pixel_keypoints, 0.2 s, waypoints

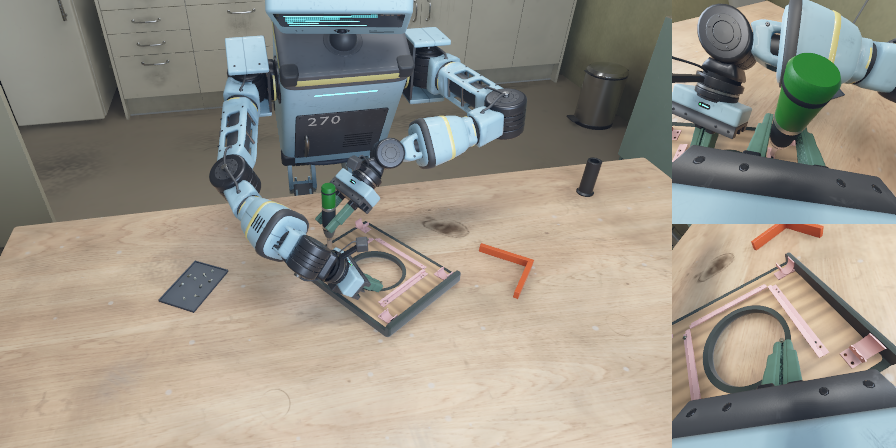R 89 138 1210, 70 34 63, 40 55 -74, 2. L -22 -3 1208, -66 75 -4, -58 -48 66, 31. Base. Camera 876, -1 -80 -60

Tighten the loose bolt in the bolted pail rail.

R502569502537588500539594504 L524440501487495494492502511 B500500500
